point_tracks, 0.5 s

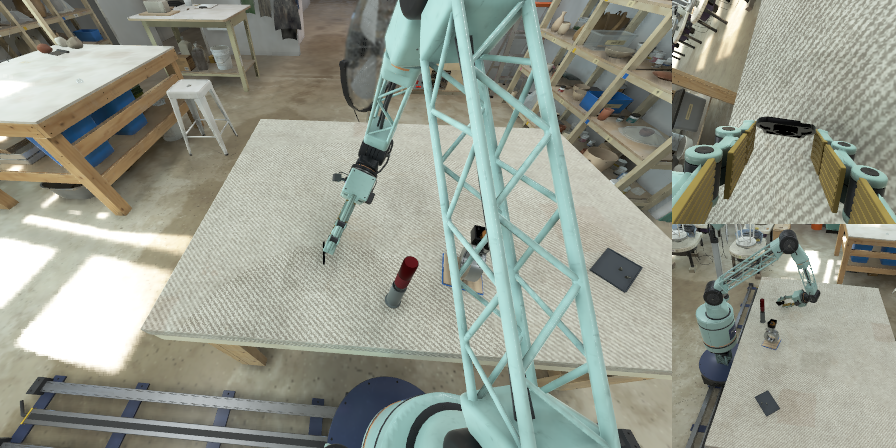R -16 66 749, -42 91 -3, -3 2 100, 61. Base. Head 12 50. Camera 686, 0 -64 -77
0: (345.6, 209.6, 0.753)
1: (330.1, 244.7, 0.709)
2: (329.8, 242.8, 0.790)
base: (0.000, 0.000, 0.000)
head: (0.210, 0.874)

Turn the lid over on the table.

0: (345.6, 208.8, 0.752)
1: (332.0, 245.2, 0.722)
2: (325.4, 239.3, 0.788)
